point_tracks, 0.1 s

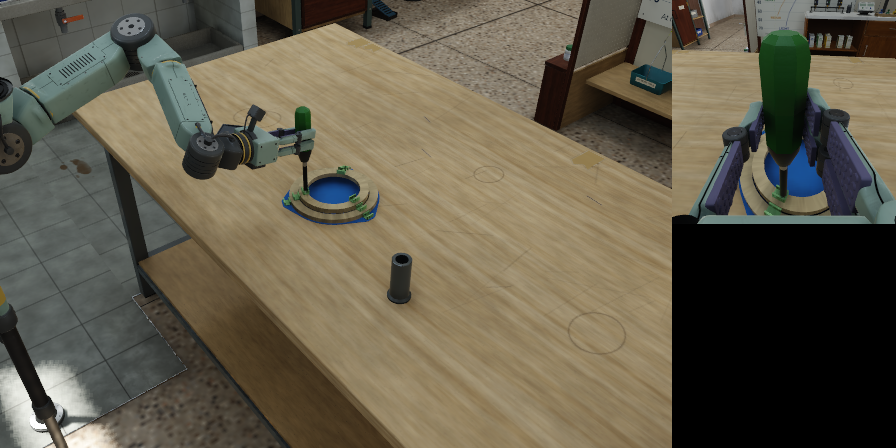R -77 -190 1439, 73 -24 64, 67 45 -59, 33. Base. Camera 927, 0 -78 -62
0: (254.6, 144.2, 1.362)
1: (291.6, 130.3, 1.455)
2: (307.4, 139.6, 1.424)
base: (0.000, 0.000, 0.000)

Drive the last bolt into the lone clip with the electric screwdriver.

0: (254.4, 143.9, 1.362)
1: (293.4, 131.0, 1.450)
2: (305.2, 137.9, 1.427)
